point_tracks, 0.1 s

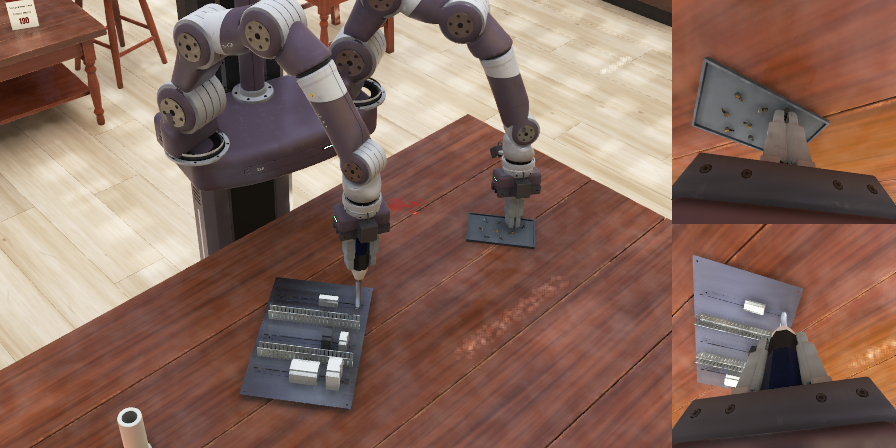R 45 65 1611, -1 77 64, 96 -18 23, 33. L 392 -8 1897, 2 87 50, 99 -10 14, 4. Base. Camera 1218, 1 -77 -64
0: (360.6, 207.8, 1.534)
1: (345.7, 260.2, 1.605)
2: (372.1, 254.9, 1.617)
10: (516.3, 170.7, 1.837)
11: (516.8, 218.7, 1.898)
12: (506.6, 219.7, 1.895)
base: (0.000, 0.000, 0.000)

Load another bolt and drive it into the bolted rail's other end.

0: (360.3, 208.9, 1.536)
1: (353.6, 259.5, 1.610)
2: (363.9, 257.4, 1.615)
10: (516.8, 172.7, 1.832)
11: (516.7, 218.4, 1.901)
12: (505.2, 219.7, 1.898)
